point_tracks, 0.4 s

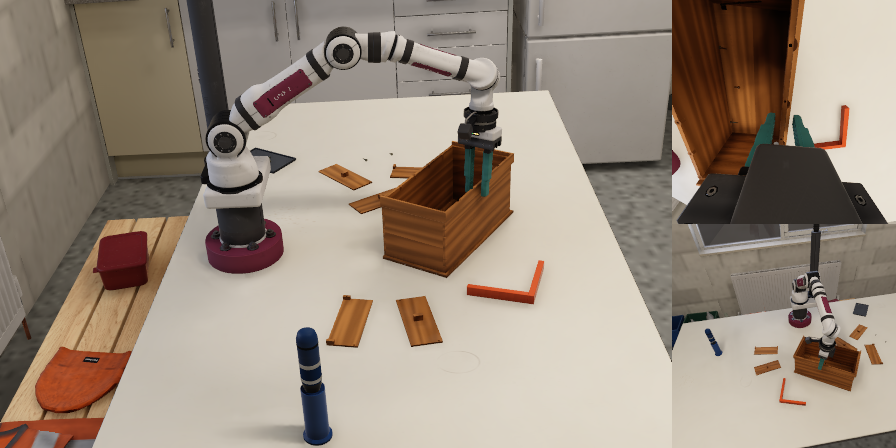R 297 -75 1786, 2 90 43, 81 24 -54, 26. Camera 975, -8 -87 -49
0: (478.9, 133.3, 1.734)
1: (466.4, 185.1, 1.798)
2: (485.9, 189.7, 1.773)

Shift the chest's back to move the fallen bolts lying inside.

0: (476.6, 120.0, 1.721)
1: (464.2, 172.6, 1.785)
2: (483.8, 177.1, 1.761)
